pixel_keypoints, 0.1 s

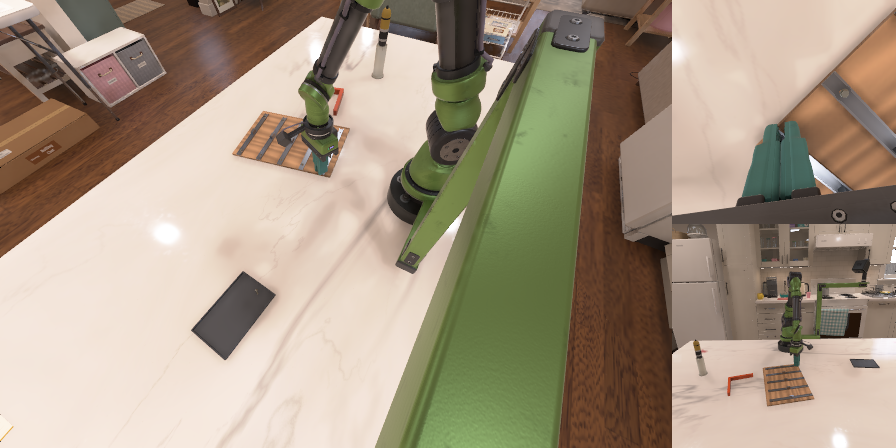R -42 -158 673, -1 50 86, -60 -69 40, 5. Camera 530, 0 -50 -87

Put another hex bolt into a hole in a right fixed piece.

R481363506485418507483412504
